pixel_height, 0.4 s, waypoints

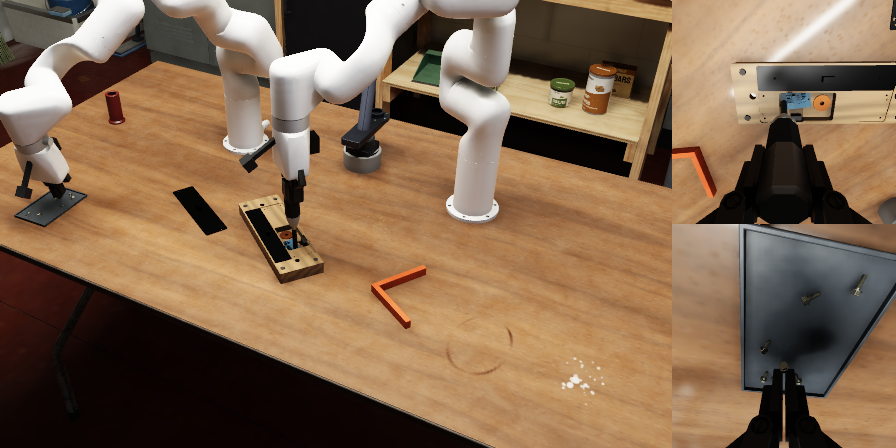R -678 1002 1544, 7 97 25, -96 0 29, 2. L -92 868 1334, -1 100 0, -40 0 92, 30. Camera 1049, 0 58 81, 100 0 0

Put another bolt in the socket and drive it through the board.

R056187047500500500498 L292188177500500499470
